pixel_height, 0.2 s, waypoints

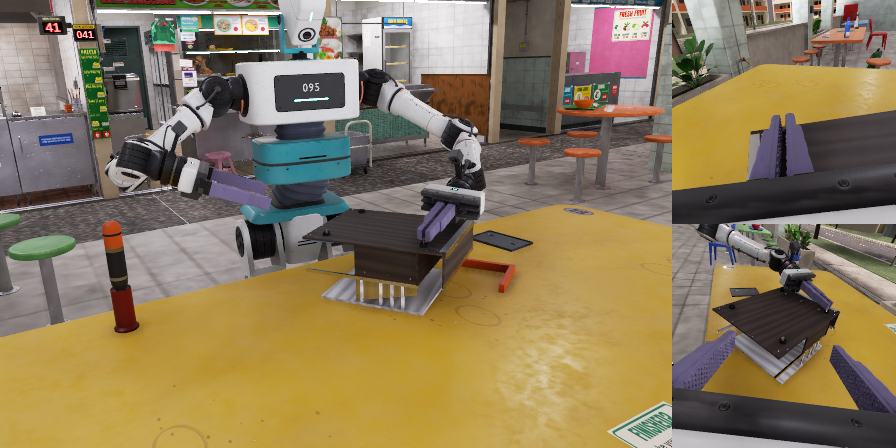R -164 261 1097, 92 35 18, 19 0 -98, 128. L 168 334 1027, -53 23 -81, -84 -7 53, 6. Base. Camera 500, -1 29 96, 100 4 0

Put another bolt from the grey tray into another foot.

R261194239500500500500 L425232166500499500494 B500500500
